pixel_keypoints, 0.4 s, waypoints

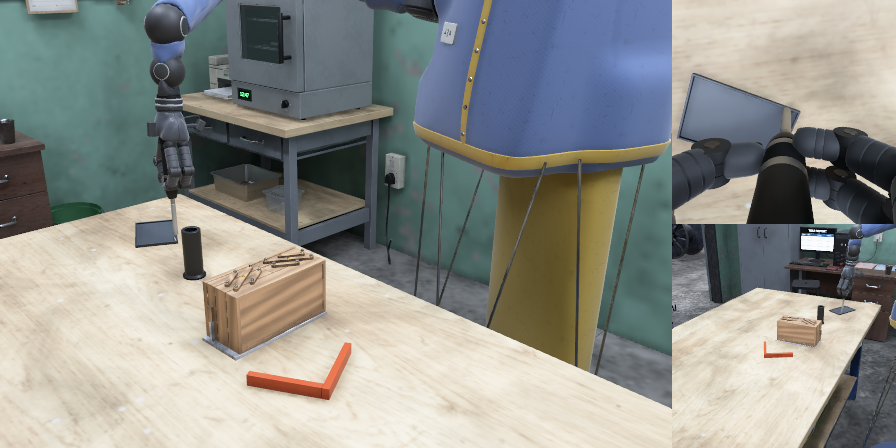R -378 -83 1484, -4 96 27, 56 24 -79, 16, tips 0 -24 159, 15 15 158, -15 14 160. Base. Camera 593, 0 -93 -37

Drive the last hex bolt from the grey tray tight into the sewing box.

R330366514334443504335444511t500511495i500488492m500493498 B500500500
